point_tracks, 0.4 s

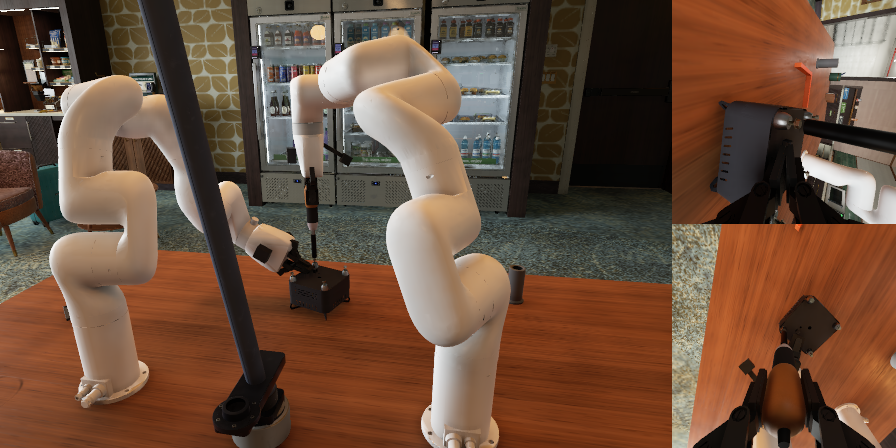R -63 -77 1143, 3 96 28, 15 27 -95, 34. L -87 109 1162, 87 49 -6, 43 -81 -40, 4. Camera 582, -2 -94 -33
0: (307.9, 145.0, 1.110)
1: (309.2, 190.5, 1.169)
2: (311.3, 194.8, 1.117)
10: (261.6, 242.3, 1.170)
11: (303.2, 261.7, 1.158)
12: (299.6, 268.8, 1.167)

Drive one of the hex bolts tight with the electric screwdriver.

0: (308.1, 146.7, 1.111)
1: (310.1, 193.3, 1.154)
2: (310.9, 195.0, 1.135)
10: (261.7, 243.5, 1.169)
11: (303.4, 262.9, 1.157)
12: (299.4, 270.5, 1.167)
